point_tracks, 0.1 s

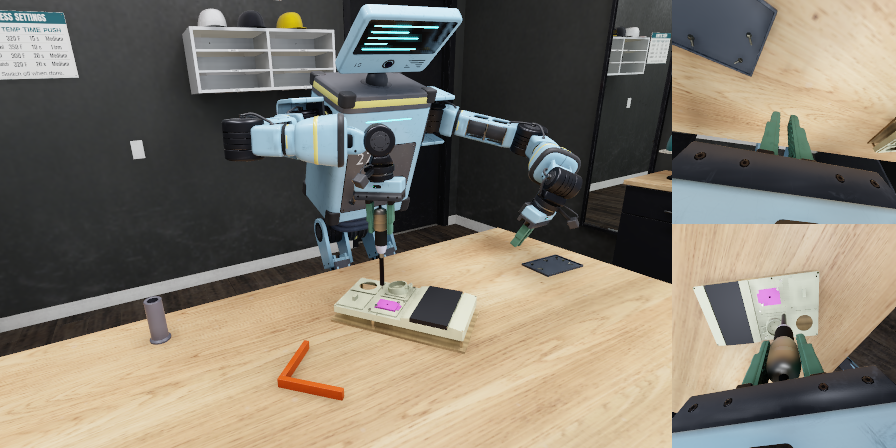R 107 10 949, 6 95 31, -93 -6 36, 34. L 535 52 1173, -34 78 53, -75 11 -65, 12. Base. Camera 1294, -5 -95 -31
0: (378.5, 177.7, 0.911)
1: (391.0, 227.8, 0.939)
2: (368.9, 226.3, 0.959)
10: (541.1, 208.2, 1.110)
11: (513.6, 241.4, 1.163)
12: (518.6, 239.9, 1.184)
base: (0.000, 0.000, 0.000)

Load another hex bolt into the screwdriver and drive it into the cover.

0: (378.3, 183.2, 0.916)
1: (383.6, 232.4, 0.950)
2: (375.5, 231.8, 0.957)
10: (545.1, 207.6, 1.134)
11: (523.3, 243.1, 1.182)
12: (529.0, 241.5, 1.201)
